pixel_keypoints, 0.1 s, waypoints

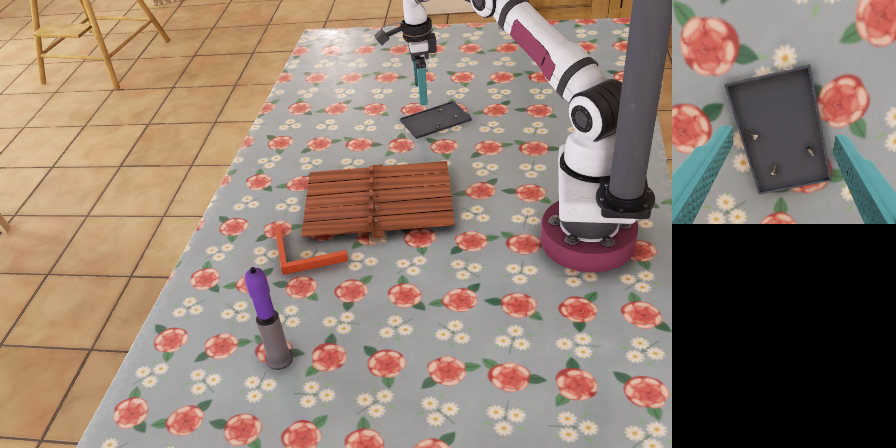R 201 -317 1697, 14 76 64, -3 -64 77, 80. Camera 959, -14 -76 -64

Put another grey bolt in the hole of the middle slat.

R583231501591309509582292492
